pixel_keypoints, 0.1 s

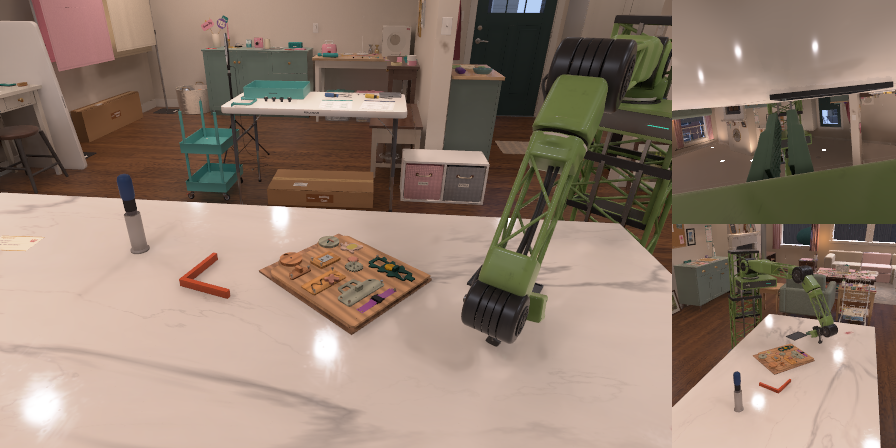R 408 156 937, 57 4 82, -81 -14 57, 10. Base. Camera 593, 0 -89 -45

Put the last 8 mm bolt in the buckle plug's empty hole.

R677612513697606512682601512 B500500500
